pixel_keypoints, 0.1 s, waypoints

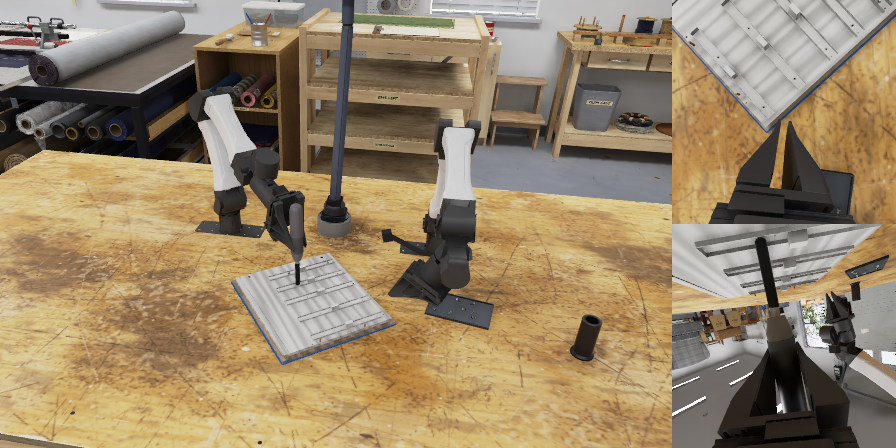R -91 49 1267, 56 65 -52, 81 -28 52, 31. L 130 153 1226, -48 72 51, 41 -33 85, 10. Camera 798, 2 -87 -49

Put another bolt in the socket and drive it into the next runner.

R436480499453534501469525498 L609540511590598508587608508
